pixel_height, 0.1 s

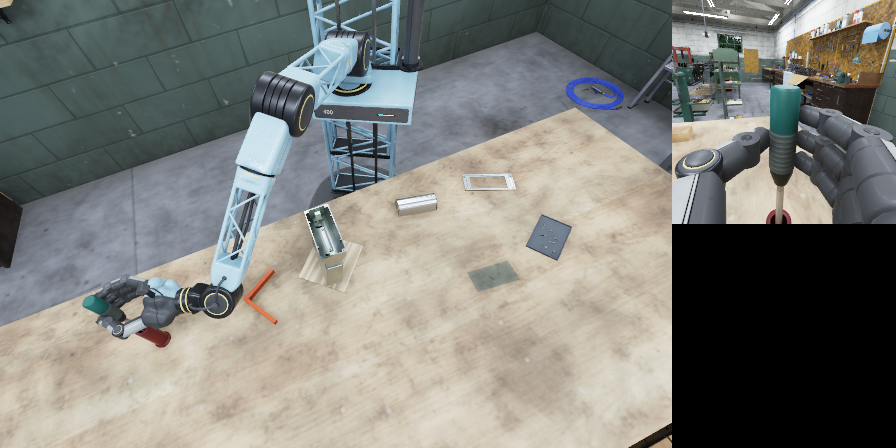R -618 711 277, -100 0 -8, -8 1 100, 25, tips 0 -26 176, 30 23 178, 0 23 178, -30 23 178. Base. Camera 970, -8 82 56, 100 10 0

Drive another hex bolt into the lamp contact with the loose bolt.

R101304290500500500485t500524490i500486496m500485495r500487495 B500500500
